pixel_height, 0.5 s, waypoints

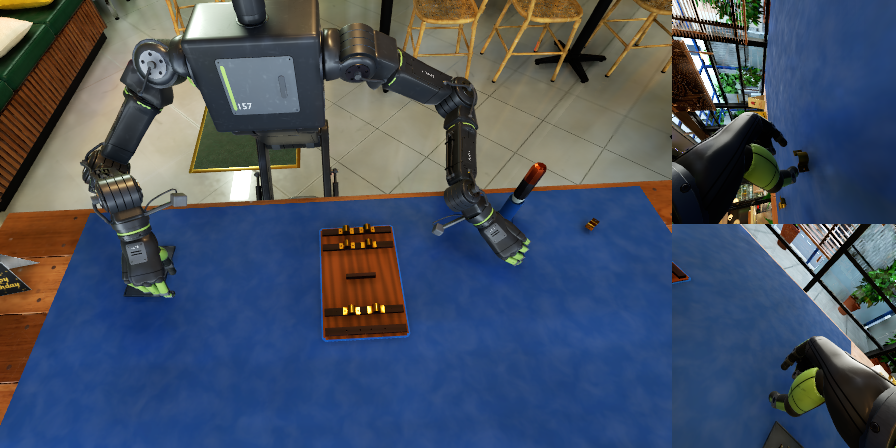R -386 691 290, 0 100 0, 22 0 -98, 23, tips 16 20 124, 15 74 126, 7 43 74, -10 40 66, -21 39 59. L 439 781 403, 70 70 13, -28 10 96, 21, tips 15 -22 124, 15 -72 125, 6 -44 74, -10 -40 66, -21 -39 60. Base. Camera 824, -2 85 53, 100 2 0

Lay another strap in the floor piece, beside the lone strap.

R170281132500500500499t500500500i500500500m500500500r500500500l501500499 L511252041513493494501t500500500i500500500m500500499r500500500l500500500 B500500500
